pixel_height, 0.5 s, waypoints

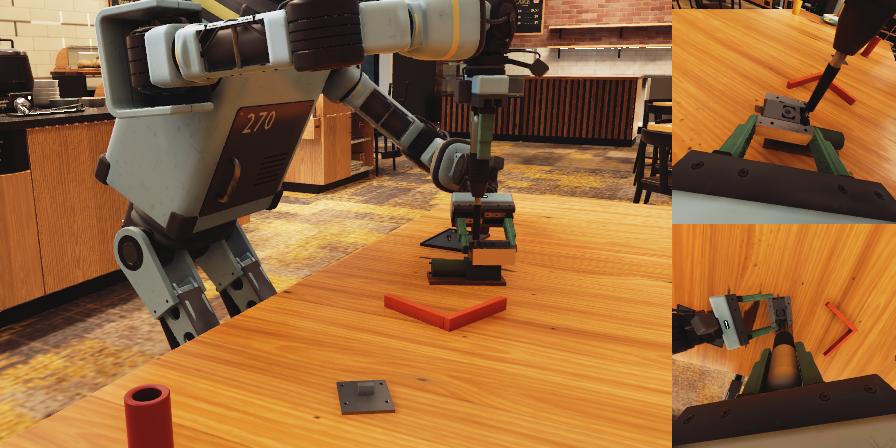R 237 143 1090, -1 100 -1, 5 -1 -100, 32. L 265 314 1119, -5 47 -88, -100 0 5, 70. Base. Camera 369, 0 24 97, 100 1 0

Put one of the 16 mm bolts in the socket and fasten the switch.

R480151223500500500468 L487245055500500500490
